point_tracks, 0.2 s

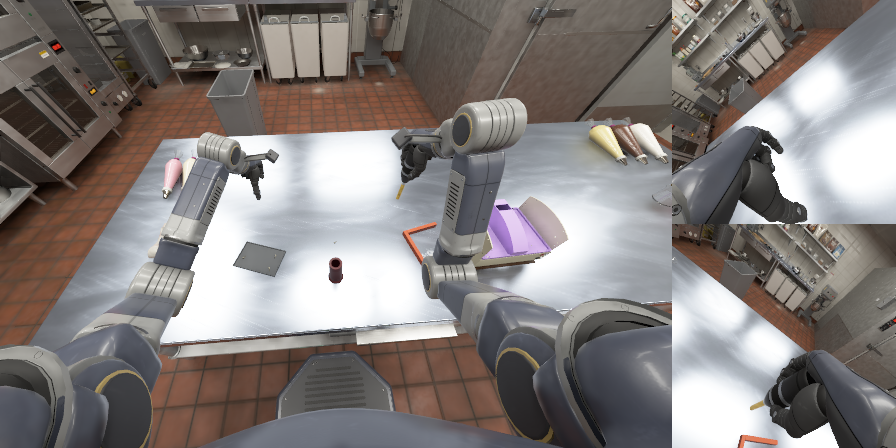R 180 -133 543, -1 48 88, -7 -88 47, 28, tips 16 27 123, 24 70 125, 6 69 124, -10 43 56, -22 41 51. L -243 -126 720, 0 59 81, 7 80 -59, 53, tips 15 2 124, 15 -89 123, 6 -43 74, -10 -40 66, -22 -39 60. Base. Camera 676, 0 -59 -80
0: (427.7, 125.6, 0.438)
1: (411.5, 175.7, 0.532)
2: (407.0, 160.8, 0.554)
3: (0.016, 0.027, 0.123)
4: (0.024, 0.070, 0.125)
5: (0.006, 0.069, 0.124)
6: (-0.010, 0.043, 0.056)
7: (-0.022, 0.041, 0.051)
10: (247.4, 152.0, 0.623)
11: (257.7, 191.8, 0.698)
12: (260.6, 176.0, 0.741)
13: (0.015, 0.002, 0.124)
14: (0.015, -0.089, 0.123)
15: (0.006, -0.043, 0.074)
16: (-0.010, -0.040, 0.066)
17: (-0.022, -0.039, 0.060)
base: (0.000, 0.000, 0.000)

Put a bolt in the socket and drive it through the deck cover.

0: (427.9, 125.2, 0.437)
1: (410.9, 173.0, 0.534)
2: (407.8, 162.7, 0.550)
3: (0.019, 0.056, 0.112)
4: (0.022, 0.055, 0.120)
5: (0.006, 0.054, 0.118)
7: (-0.021, 0.041, 0.052)
10: (247.4, 152.0, 0.623)
11: (258.0, 190.3, 0.702)
12: (260.3, 177.5, 0.737)
13: (0.015, -0.008, 0.118)
14: (0.016, -0.077, 0.108)
17: (-0.021, -0.038, 0.060)
